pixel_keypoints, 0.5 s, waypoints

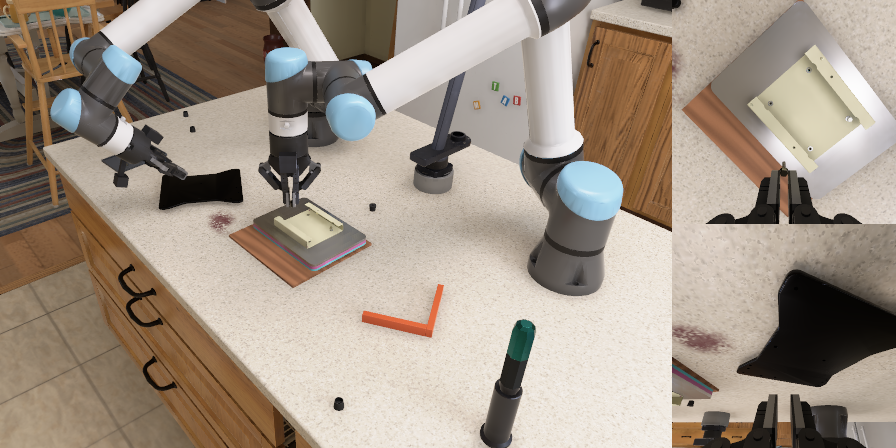R -374 -126 1341, 56 37 74, -58 -46 67, 10. L -93 -60 1189, -1 82 57, 100 0 2, 6. Camera 761, 1 -82 -57

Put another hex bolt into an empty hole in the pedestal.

R293337579320387585311384577 L461370549466446543459443550
